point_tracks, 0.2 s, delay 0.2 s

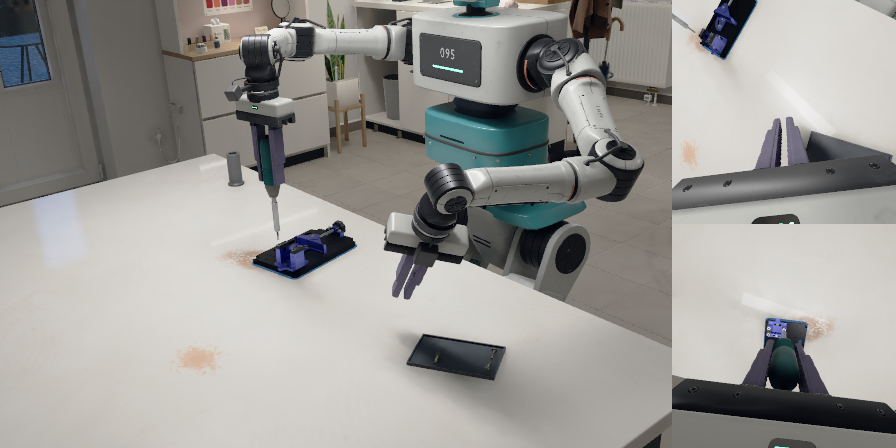R -134 -99 1529, 7 92 38, -73 -22 65, 35. L 117 115 1298, -20 65 73, 98 18 11, 9. Base. Camera 703, -6 -92 -38
0: (264.6, 119.1, 1.483)
1: (279.5, 177.9, 1.511)
2: (261.8, 173.2, 1.547)
10: (421.1, 245.4, 1.210)
11: (409.5, 289.8, 1.299)
12: (393.5, 286.9, 1.296)
base: (0.000, 0.000, 0.000)

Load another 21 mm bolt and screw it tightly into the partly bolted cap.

0: (264.8, 118.4, 1.482)
1: (278.1, 176.8, 1.514)
2: (263.5, 172.9, 1.543)
10: (428.6, 261.6, 1.167)
11: (433.1, 324.6, 1.221)
12: (415.5, 321.7, 1.228)
